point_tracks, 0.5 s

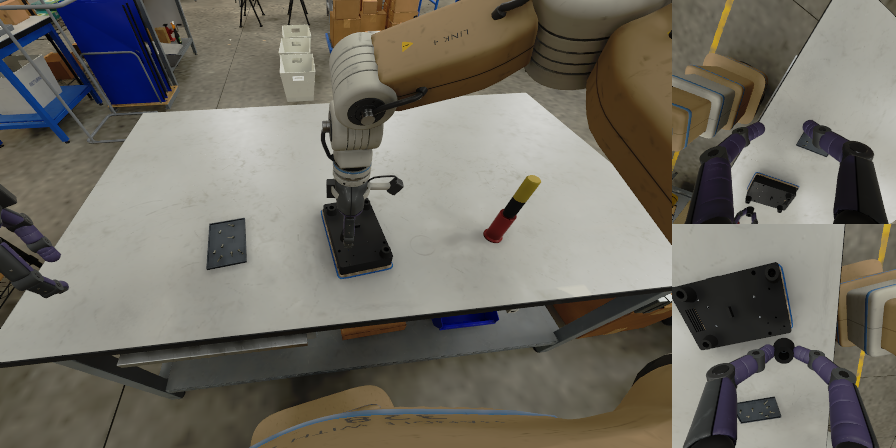R 24 17 552, -1 64 77, -2 77 -64, 19, tips 0 -18 146, 0 18 146. L -370 58 356, -1 64 77, -65 -58 48, 44, tips 0 30 146, 0 -30 146. Base. Head -15 50. Camera 589, 0 -64 -77
0: (349.6, 187.1, 0.460)
1: (346.6, 223.9, 0.565)
2: (346.7, 239.0, 0.540)
3: (0.000, -0.018, 0.146)
4: (0.000, 0.018, 0.146)
10: (-47.2, 203.2, 0.264)
11: (47.4, 251.9, 0.372)
12: (54.7, 284.4, 0.341)
13: (0.000, 0.030, 0.146)
14: (0.000, -0.030, 0.146)
base: (0.000, 0.000, 0.000)
head: (-0.261, 0.873)

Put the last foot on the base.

0: (350.3, 196.3, 0.475)
1: (347.1, 233.2, 0.575)
2: (347.1, 242.5, 0.559)
3: (0.000, -0.010, 0.143)
4: (0.000, 0.006, 0.141)
13: (0.000, 0.031, 0.146)
head: (-0.259, 0.873)
